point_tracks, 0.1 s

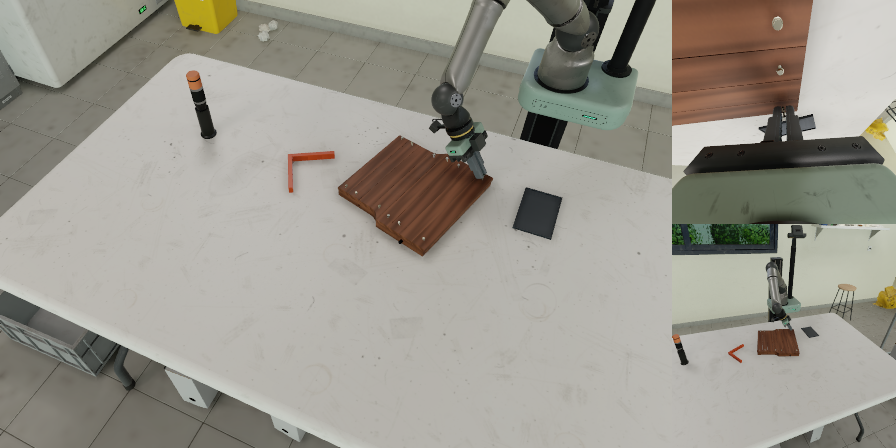R 378 -135 1439, 48 75 46, 63 -65 43, 6. Base. Camera 1849, -3 -63 -77
0: (462.4, 133.7, 1.385)
1: (476.8, 174.5, 1.434)
2: (481.9, 168.5, 1.445)
base: (0.000, 0.000, 0.000)

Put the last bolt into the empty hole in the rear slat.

0: (462.0, 134.3, 1.387)
1: (477.1, 174.4, 1.437)
2: (481.0, 169.7, 1.445)
